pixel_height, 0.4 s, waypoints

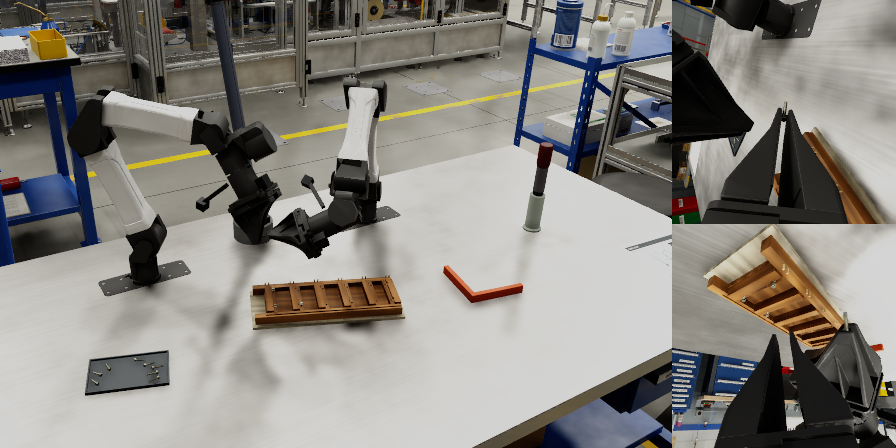R -156 737 1291, 48 83 -28, 30 15 94, 11. L -122 749 1337, -89 44 -11, 38 86 34, 6. Camera 873, 1 48 88, 100 -2 0

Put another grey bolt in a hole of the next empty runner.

R241264119503520511500 L271253093487499459497
